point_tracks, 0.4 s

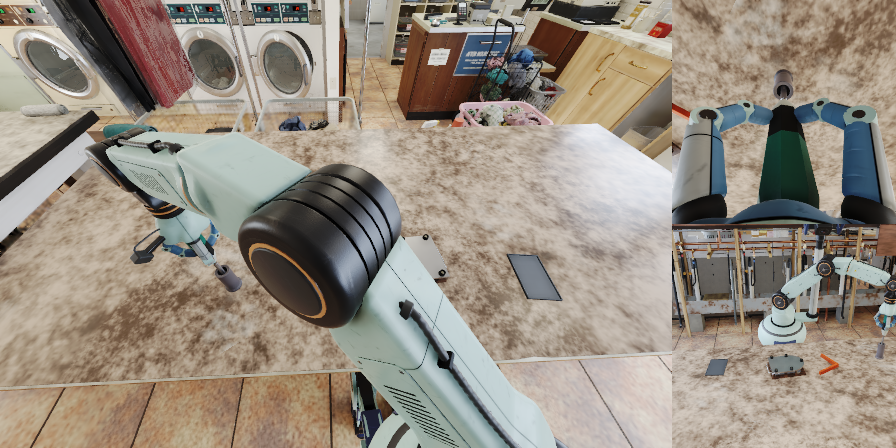R -306 67 527, -1 65 76, -66 -58 48, 28, tips 0 -22 132, 20 9 133, -19 12 131. Base. Camera 639, 0 -62 -78
0: (178.0, 217.5, 0.435)
1: (208.7, 258.1, 0.515)
2: (200.8, 245.1, 0.538)
3: (0.000, -0.022, 0.132)
4: (0.020, 0.009, 0.133)
5: (-0.019, 0.012, 0.131)
base: (0.000, 0.000, 0.000)

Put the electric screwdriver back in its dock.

0: (180.6, 220.1, 0.441)
1: (209.3, 257.8, 0.525)
2: (203.7, 248.7, 0.541)
3: (0.000, -0.005, 0.120)
4: (-0.007, -0.005, 0.110)
5: (0.005, 0.000, 0.111)
